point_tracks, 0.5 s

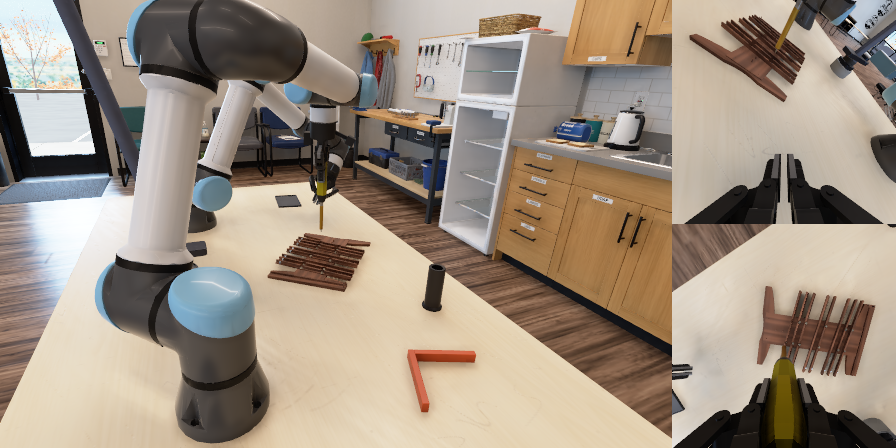R -41 -153 1123, -3 93 37, -13 37 -92, 28. L -68 -99 1423, -32 84 -44, -86 -46 -24, 6. Camera 521, 3 -93 -37
0: (321.8, 130.9, 1.079)
1: (322.7, 169.9, 1.146)
2: (319.9, 173.8, 1.101)
10: (327.7, 172.3, 1.476)
11: (314.1, 195.3, 1.420)
12: (320.1, 198.6, 1.426)

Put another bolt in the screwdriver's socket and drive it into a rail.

0: (321.2, 137.2, 1.079)
1: (321.9, 176.3, 1.141)
2: (319.7, 179.5, 1.105)
10: (316.2, 161.4, 1.536)
11: (303.8, 187.1, 1.510)
12: (308.0, 189.7, 1.532)
